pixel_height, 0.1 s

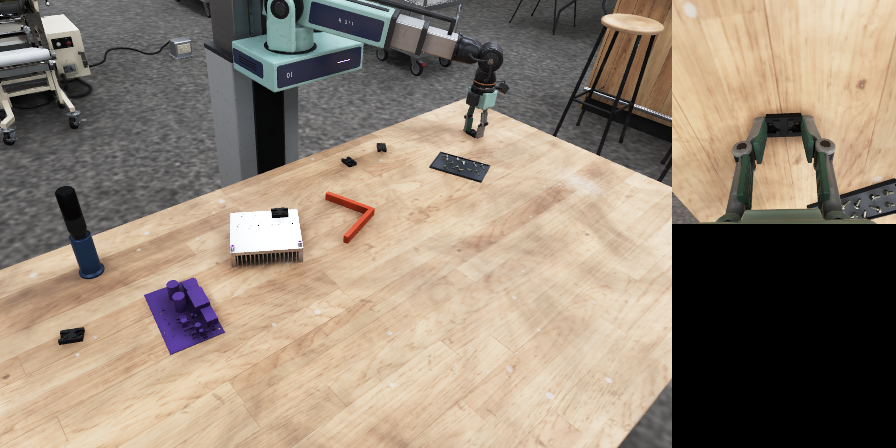R 460 706 1422, 0 100 -1, 57 -1 -82, 38. Base. Camera 723, 3 61 79, 100 -4 0

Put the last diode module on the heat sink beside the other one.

R474125031500500500488
